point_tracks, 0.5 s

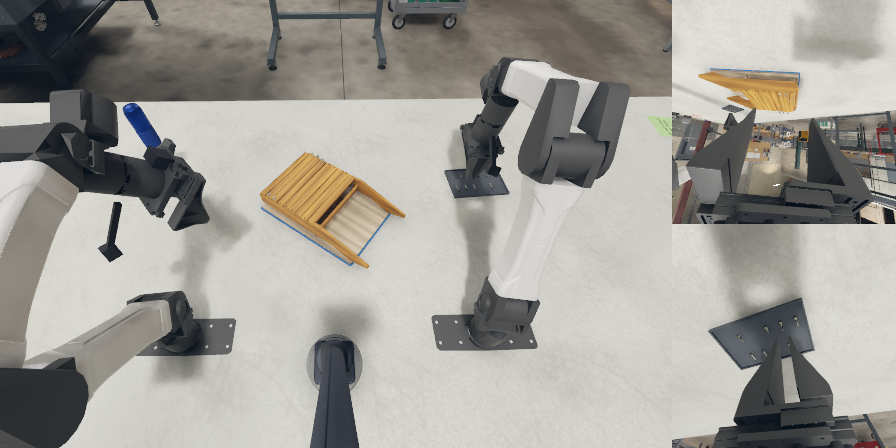R 345 -124 774, -2 51 86, -100 -4 0, 14. L -263 -30 560, 47 3 88, -67 -64 38, 70. Camera 1392, 0 -55 -84
0: (492.4, 138.7, 0.671)
1: (477.3, 174.3, 0.774)
2: (464.0, 173.8, 0.775)
10: (121.1, 200.2, 0.455)
11: (180.7, 191.9, 0.578)
12: (204.6, 222.1, 0.543)

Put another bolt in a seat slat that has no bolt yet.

0: (491.4, 147.1, 0.688)
1: (476.9, 180.6, 0.792)
2: (463.9, 180.0, 0.792)
10: (121.0, 200.0, 0.455)
11: (180.7, 191.7, 0.577)
12: (204.6, 222.0, 0.543)
